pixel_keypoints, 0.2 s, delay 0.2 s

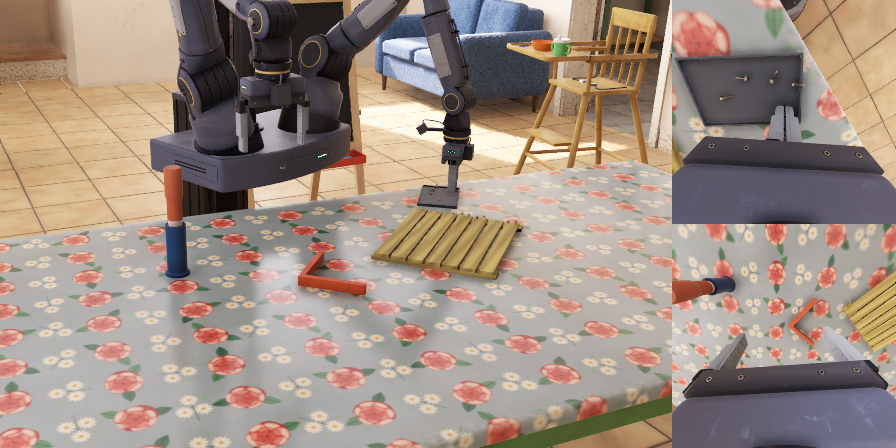R -118 -154 1586, -2 93 36, 87 -16 47, 110. L 294 -94 2146, -3 93 36, 31 -34 89, 1. Base. Camera 1446, 2 -93 -36

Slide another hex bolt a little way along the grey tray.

R436280500404382499468370501 L613371496609438495610441498 B500500500
